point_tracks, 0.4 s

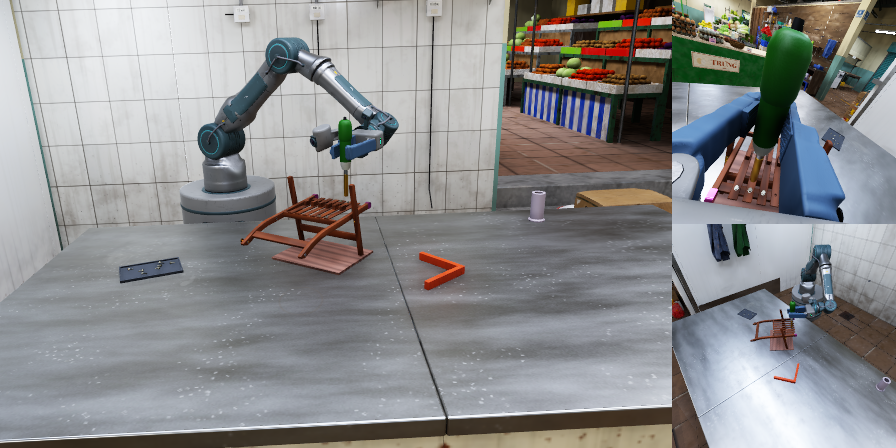R 2 -182 1365, -52 37 -77, -85 -15 50, 25. Base. Camera 534, -3 -95 -32
0: (359.1, 138.9, 1.457)
1: (343.6, 151.6, 1.354)
2: (328.4, 150.2, 1.377)
base: (0.000, 0.000, 0.000)

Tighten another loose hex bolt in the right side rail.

0: (360.2, 140.4, 1.463)
1: (340.5, 152.8, 1.365)
2: (333.8, 152.2, 1.375)
